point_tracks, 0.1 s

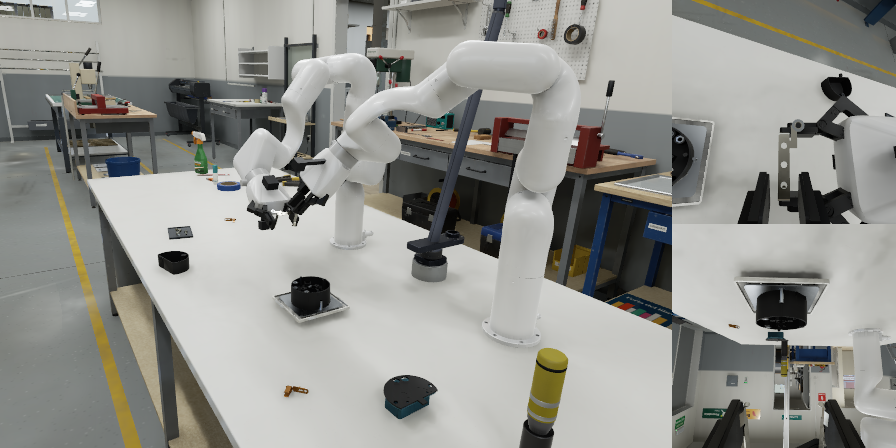R -140 -13 1218, 47 65 -60, 84 -12 53, 59. L -90 -55 1185, -67 71 22, -48 -64 60, 22. Camera 1305, 3 -95 -30
0: (263.6, 190.1, 1.289)
1: (267.4, 219.8, 1.197)
2: (294.6, 216.2, 1.239)
10: (331.0, 166.5, 1.159)
11: (295.9, 196.4, 1.198)
12: (303.1, 206.4, 1.173)

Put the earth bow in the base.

0: (263.6, 190.1, 1.290)
1: (269.1, 219.5, 1.199)
2: (292.9, 216.4, 1.236)
10: (329.2, 168.8, 1.161)
11: (294.3, 198.5, 1.200)
12: (301.3, 208.6, 1.176)
